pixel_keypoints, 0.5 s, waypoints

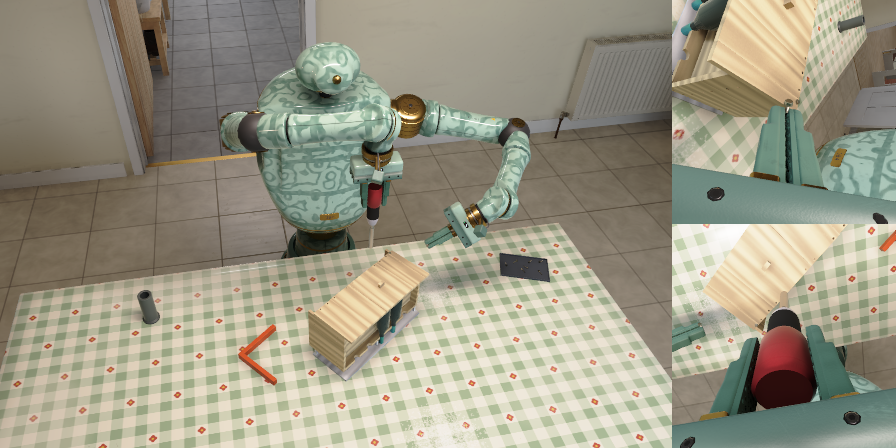R 88 -55 1368, -1 74 67, -98 12 -15, 36. L 253 50 1569, -83 50 24, -54 -83 -12, 2. Base. Camera 1318, 1 -74 -67

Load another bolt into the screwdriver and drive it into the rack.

R539401500541463498532465502 L609503463563521450565528444 B500500500
